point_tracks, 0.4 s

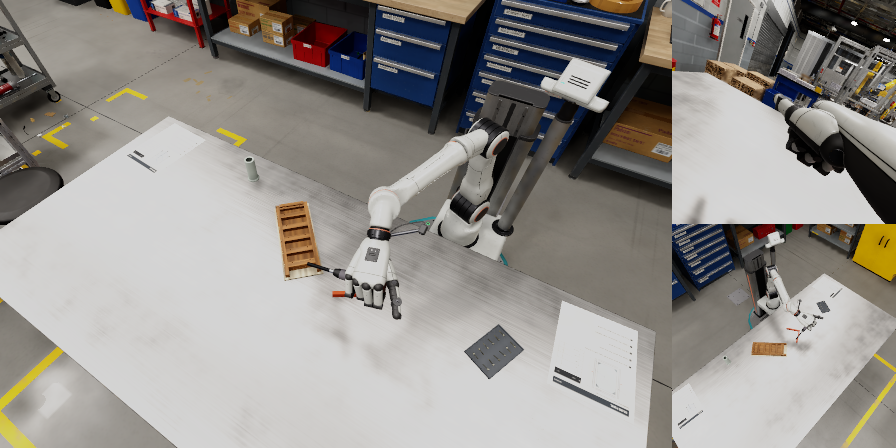R 116 235 1025, 6 89 45, -40 43 -81, 0, tips 92 136 113, 31 59 95, 7 55 90, -17 53 79, -41 61 93. Base. Camera 1847, 0 -63 -78
0: (376.5, 272.2, 0.972)
1: (378.2, 306.3, 1.033)
2: (375.9, 310.8, 1.017)
3: (0.092, 0.136, 0.113)
4: (0.031, 0.059, 0.095)
5: (0.007, 0.055, 0.090)
6: (-0.017, 0.053, 0.079)
7: (-0.041, 0.061, 0.093)
base: (0.000, 0.000, 0.000)

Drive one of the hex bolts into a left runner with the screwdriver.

0: (410.4, 286.7, 0.953)
1: (413.5, 317.3, 1.022)
2: (411.2, 322.5, 1.008)
3: (0.091, 0.136, 0.113)
4: (0.032, 0.062, 0.091)
5: (0.007, 0.058, 0.086)
6: (-0.017, 0.054, 0.077)
7: (-0.041, 0.062, 0.092)
